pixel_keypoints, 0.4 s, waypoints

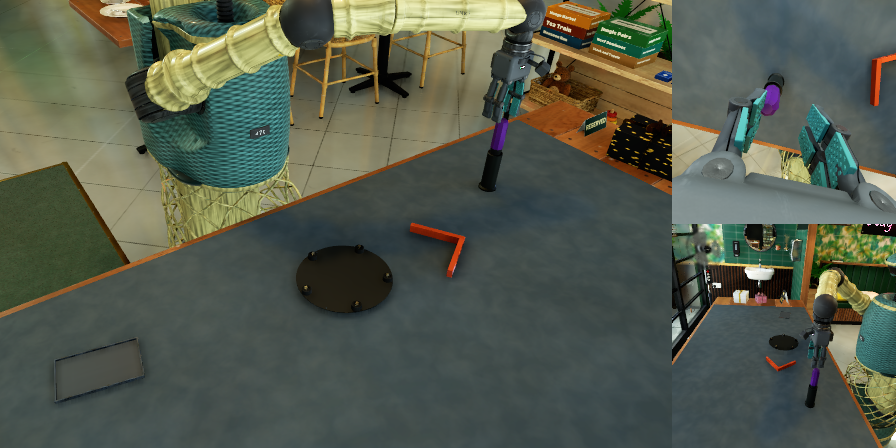R 405 -280 1343, -3 79 62, -80 34 -48, 52. Camera 830, 3 -79 -61

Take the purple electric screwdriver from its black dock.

R677256513676321512657332512
